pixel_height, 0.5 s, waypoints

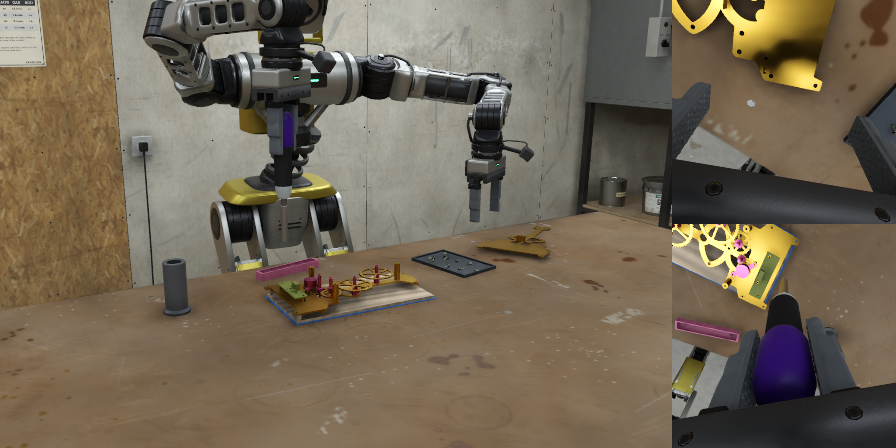R -85 160 1106, -2 100 1, -40 1 -91, 35. L 330 368 1506, 1 100 0, -55 0 -84, 107. Base. Camera 450, 0 25 97, 100 1 0

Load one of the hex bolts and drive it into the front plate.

R249144291500510500490 L479214083500510500500 B500500530
